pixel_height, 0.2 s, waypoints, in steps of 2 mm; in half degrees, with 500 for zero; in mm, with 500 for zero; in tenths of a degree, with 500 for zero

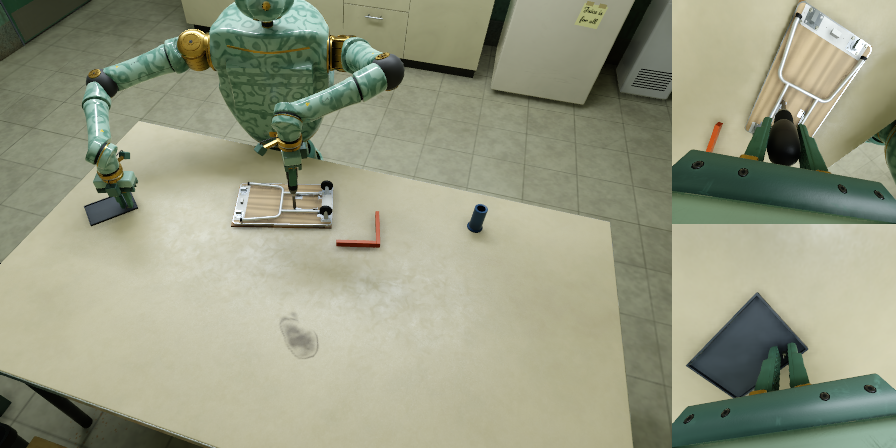R -665 1075 1002, 0 100 -1, 100 0 5, 12. L -125 933 981, -2 100 0, -22 0 98, 34. Base. Camera 1854, 0 76 65, 100 -1 0

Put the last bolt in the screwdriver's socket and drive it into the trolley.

R126203388500500500500 L291176460500500500490
